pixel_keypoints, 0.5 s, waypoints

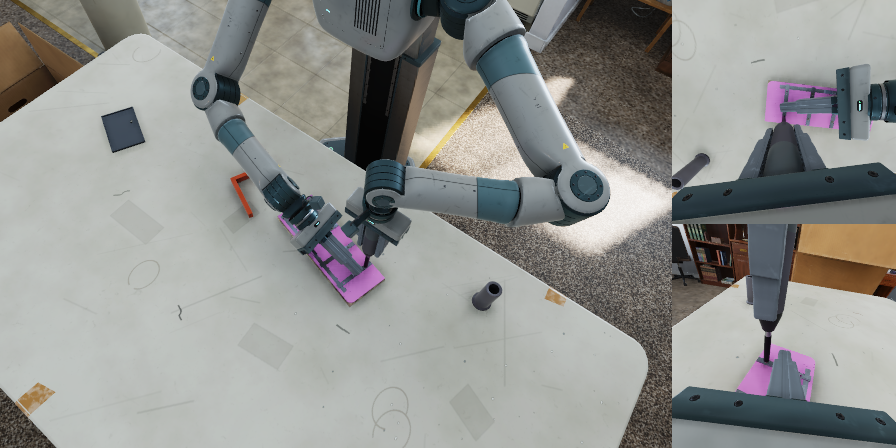R 49 111 1087, 68 71 19, -60 69 -40, 0. L 79 49 1011, -3 46 89, -80 -54 26, 37. Base. Camera 1056, 3 -47 -88

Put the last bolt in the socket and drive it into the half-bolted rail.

R485516504520562505515571505 L539494498529526494537534503 B500500500
